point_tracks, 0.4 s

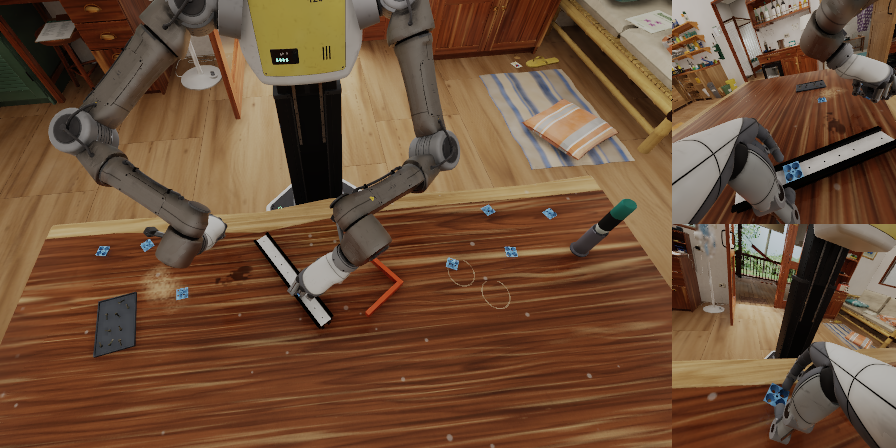R -365 44 988, -30 40 87, 47 -73 49, 11, tips 17 32 122, 18 70 124, 7 48 71, -11 45 64. L -68 142 865, -20 32 92, 77 -53 36, 24, tips 15 -22 123, 17 -79 124, 7 -47 80, -11 -44 71. Base. Camera 869, -2 -56 -83
0: (205.1, 221.5, 0.883)
1: (202.8, 242.5, 0.980)
2: (209.8, 234.3, 0.995)
3: (0.017, 0.032, 0.122)
4: (0.018, 0.070, 0.124)
5: (0.007, 0.048, 0.071)
6: (-0.011, 0.045, 0.064)
10: (315.1, 270.8, 0.754)
11: (314.8, 275.1, 0.873)
12: (300.6, 285.7, 0.857)
13: (0.015, -0.022, 0.123)
14: (0.017, -0.079, 0.124)
15: (0.007, -0.047, 0.080)
16: (-0.011, -0.044, 0.071)
base: (0.000, 0.000, 0.000)

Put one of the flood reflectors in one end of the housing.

0: (223.2, 213.6, 0.838)
1: (222.7, 233.2, 0.942)
2: (228.1, 228.2, 0.951)
3: (0.017, 0.035, 0.121)
4: (0.018, 0.066, 0.122)
10: (345.9, 260.5, 0.764)
11: (336.9, 267.1, 0.881)
12: (326.4, 280.4, 0.860)
15: (0.007, -0.047, 0.079)
16: (-0.011, -0.043, 0.071)
